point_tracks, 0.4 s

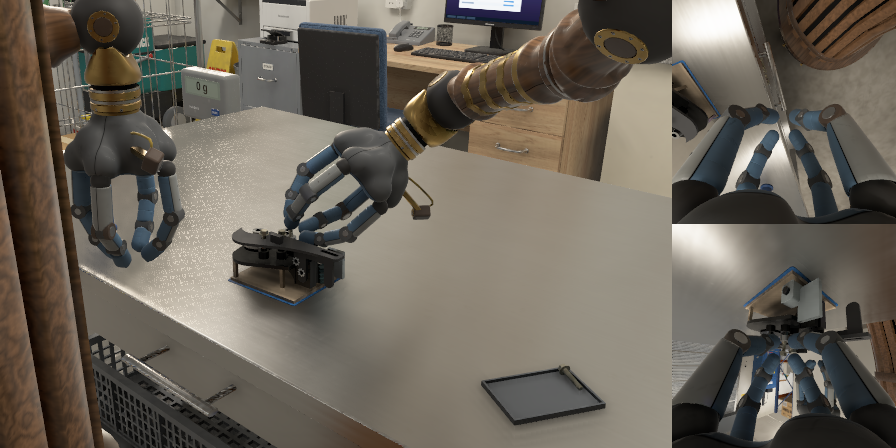R -50 -2 1066, -77 61 21, -39 -18 -91, 24, tips 0 -22 179, 22 0 179, 0 22 179, -22 0 178. L -267 29 937, -1 93 37, -18 36 -91, 29, tips 0 24 179, 24 0 179, 0 -24 179, -23 1 179. Base. Camera 488, 1 -93 -37
0: (363.8, 170.9, 1.042)
1: (307.4, 224.0, 1.086)
2: (294.7, 218.6, 1.046)
3: (0.000, -0.022, 0.179)
4: (0.022, 0.000, 0.179)
5: (0.000, 0.022, 0.179)
6: (-0.022, 0.000, 0.178)
10: (120.7, 156.7, 0.892)
11: (121.5, 252.8, 0.915)
12: (137.9, 238.2, 0.959)
13: (0.000, 0.024, 0.179)
14: (0.024, 0.000, 0.179)
15: (0.000, -0.024, 0.179)
16: (-0.023, 0.001, 0.179)
base: (0.000, 0.000, 0.000)

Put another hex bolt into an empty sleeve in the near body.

0: (371.7, 146.6, 1.028)
1: (315.7, 202.1, 1.077)
2: (300.0, 194.2, 1.027)
3: (0.000, -0.027, 0.179)
4: (0.027, 0.000, 0.179)
5: (0.000, 0.027, 0.179)
6: (-0.027, 0.000, 0.178)
10: (120.6, 156.8, 0.892)
11: (121.5, 252.8, 0.915)
12: (137.8, 238.3, 0.959)
16: (-0.024, 0.000, 0.179)
